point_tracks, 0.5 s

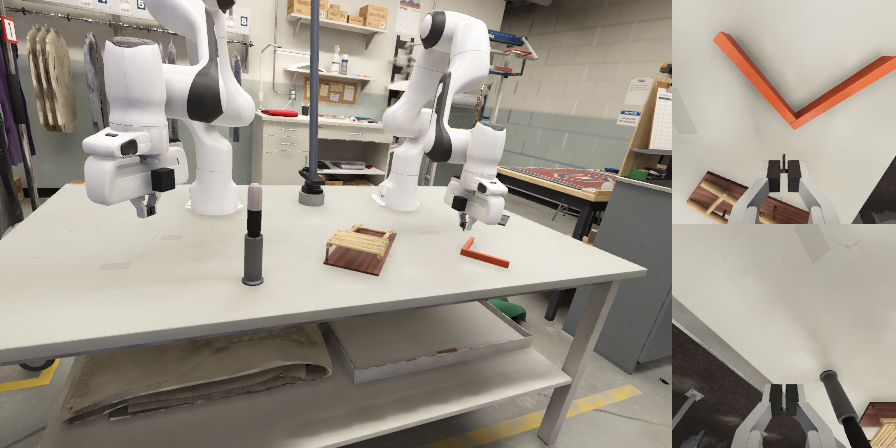R -349 -27 672, -9 94 34, 28 -30 91, 3. L 374 1 1050, -12 93 34, 35 36 -87, 6. Camera 406, 10 -94 -33
0: (140.3, 143.0, 0.631)
1: (141.3, 210.3, 0.661)
2: (150.6, 207.0, 0.682)
10: (475.1, 183.1, 1.009)
11: (467.5, 225.0, 1.039)
12: (461.6, 221.8, 1.061)

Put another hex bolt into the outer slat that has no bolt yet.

0: (140.5, 143.0, 0.631)
1: (140.4, 210.5, 0.660)
2: (151.2, 206.8, 0.684)
10: (460.9, 182.9, 0.931)
11: (442.7, 226.2, 0.956)
12: (439.3, 223.1, 0.978)
